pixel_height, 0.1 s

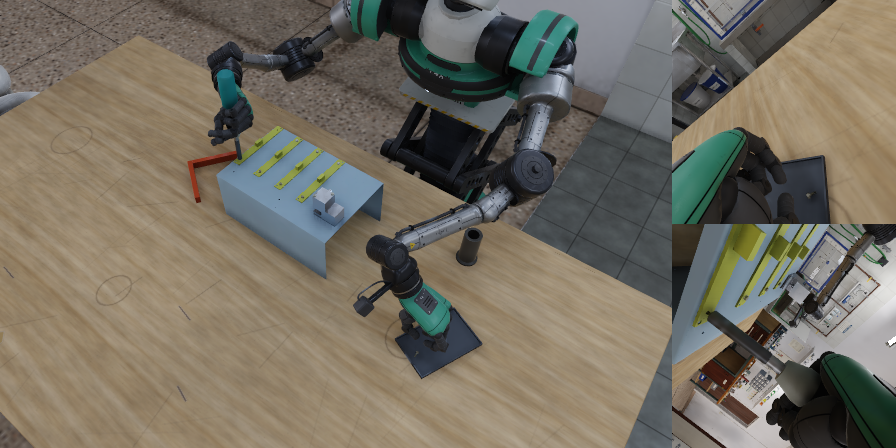R -249 764 829, -46 7 -89, 89 11 -45, 0, tips 15 53 119, 23 43 123, 5 36 118, -9 39 72, -22 37 69. L 159 968 479, -1 100 0, -82 -1 58, 2, tips 17 -34 107, 19 -60 108, 6 -44 74, -10 -40 66, -21 -39 60. Base. Camera 1013, -1 78 62, 100 1 0

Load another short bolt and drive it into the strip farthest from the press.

R216139245501500499500t514523484i491479487m499496497r500501494l501502491 L420340045500500500499t500500500i500500500m500500500r500500500l500500500
